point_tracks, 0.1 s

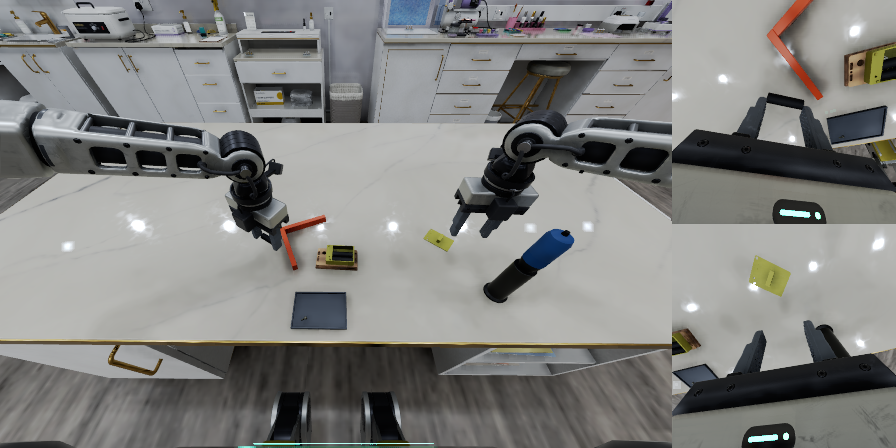R 287 14 479, 0 67 74, 100 5 -5, 53. L -154 32 500, -5 64 76, 85 43 -30, 48. Base. Head 0 48. Camera 1241, 0 -67 -74
0: (499.5, 184.6, 0.390)
1: (451.5, 228.5, 0.481)
2: (486.7, 230.2, 0.478)
10: (253.9, 198.3, 0.409)
11: (277.6, 244.3, 0.490)
12: (254.7, 230.7, 0.511)
base: (0.000, 0.000, 0.000)
head: (-0.001, 0.837)

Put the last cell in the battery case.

0: (499.6, 184.6, 0.390)
1: (451.6, 228.4, 0.481)
2: (486.9, 230.1, 0.477)
10: (282.9, 197.2, 0.409)
11: (300.3, 241.0, 0.495)
12: (277.7, 231.9, 0.507)
head: (-0.001, 0.835)
